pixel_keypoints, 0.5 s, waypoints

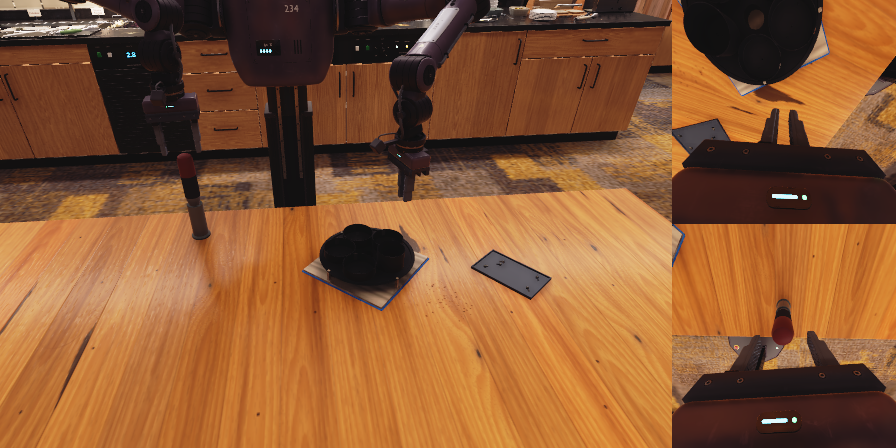R -360 -177 1020, 1 83 55, -98 12 -16, 66. L 167 -72 1060, 1 83 56, -39 -51 77, 14. Base. Camera 1420, -1 -83 -55

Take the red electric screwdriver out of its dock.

R342360543371426540334432541 L572386500 B500500500
